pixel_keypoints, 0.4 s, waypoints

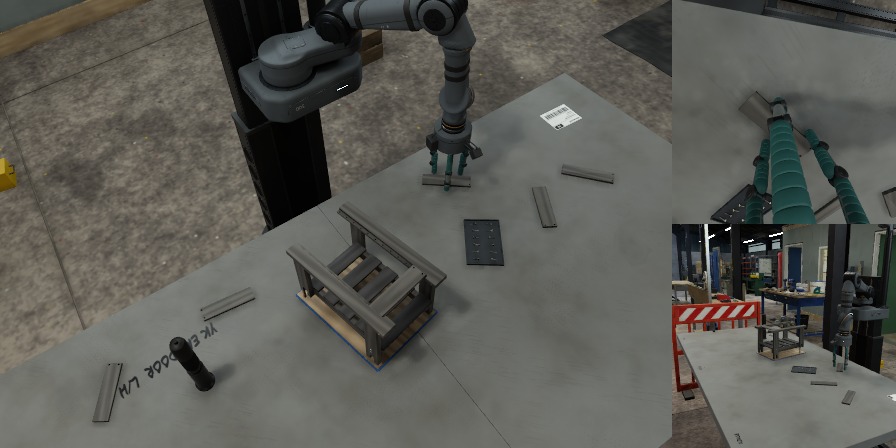R 328 -143 1608, 8 60 80, 15 -80 58, 72. Base. Camera 1242, -8 -60 -80

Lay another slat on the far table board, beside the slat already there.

R613383501609439506610414496 B500500500
